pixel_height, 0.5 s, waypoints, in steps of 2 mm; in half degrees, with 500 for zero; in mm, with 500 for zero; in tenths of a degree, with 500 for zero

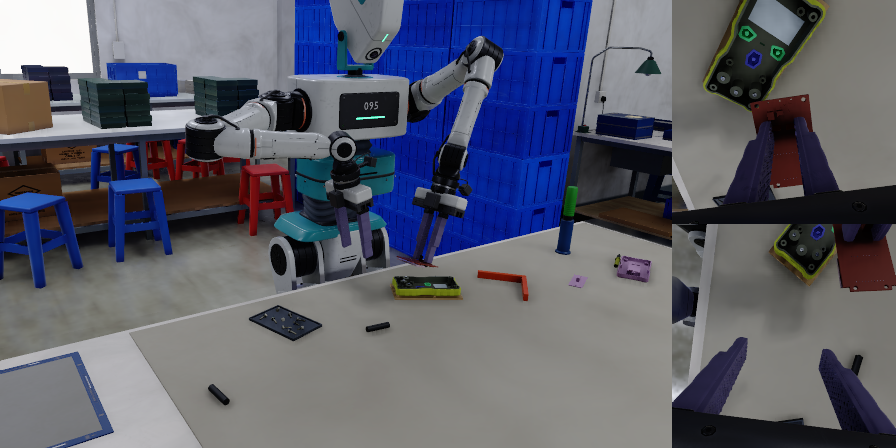R 63 487 1336, 17 98 11, 56 0 -83, 78. L 233 518 1365, -26 93 -25, 70 1 -71, 23. Base. Camera 1401, 1 31 95, 100 -3 0

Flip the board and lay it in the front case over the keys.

R345244459488499520500 L424259434509435495497 B500500500
